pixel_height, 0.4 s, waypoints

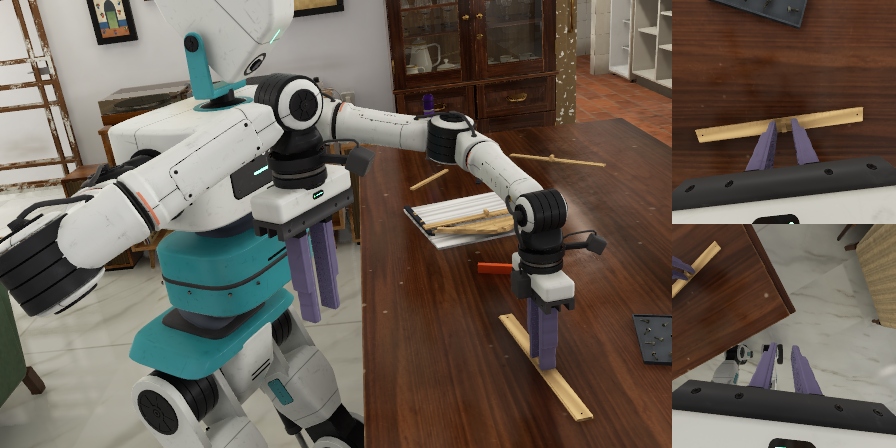R -71 395 720, 0 100 0, -63 0 -78, 27. L 262 643 913, 0 100 0, 14 0 -99, 27. Base. Camera 663, -5 37 93, 99 13 0

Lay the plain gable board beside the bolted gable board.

R319304267500500500500 L542354021500499500475 B500500500
